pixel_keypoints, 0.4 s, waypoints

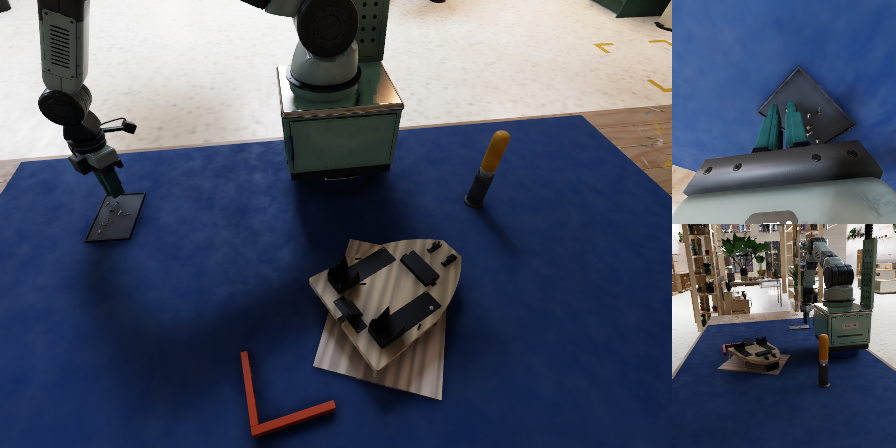R -526 -82 845, -4 69 72, 85 40 -33, 11. Camera 633, 2 -66 -75

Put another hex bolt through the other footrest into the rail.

R259394510278452509286459509
